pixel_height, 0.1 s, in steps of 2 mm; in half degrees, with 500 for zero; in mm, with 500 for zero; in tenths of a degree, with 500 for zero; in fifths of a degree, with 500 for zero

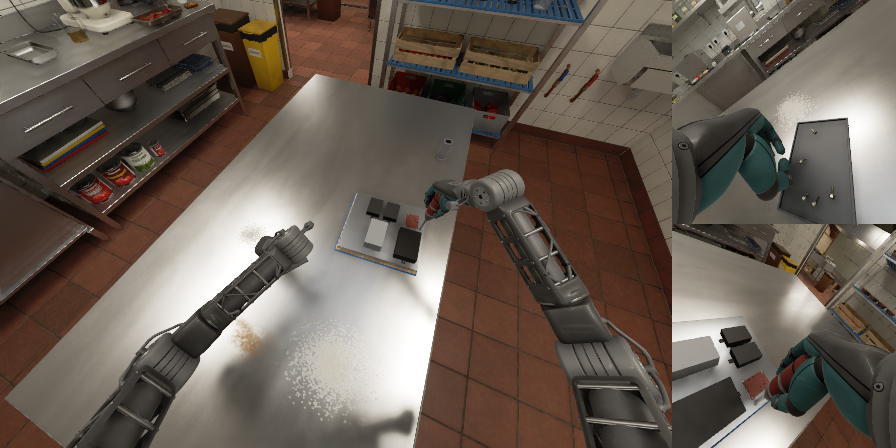R 300 564 402, -1 100 -3, -20 3 98, 27, tips 15 24 124, 23 65 125, 6 66 125, -10 43 55. L -196 682 298, -2 100 1, 92 2 -39, 1, tips 17 -35 106, 18 -59 108, 6 -43 74, -10 -40 66. Base. Head 0 58. Camera 1476, 0 85 52, 100 0 0

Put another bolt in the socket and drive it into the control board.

R431207456500500500485t502531489i498485495m500485493r500500500 L275254397t500501501i500500500m500500500r500500500
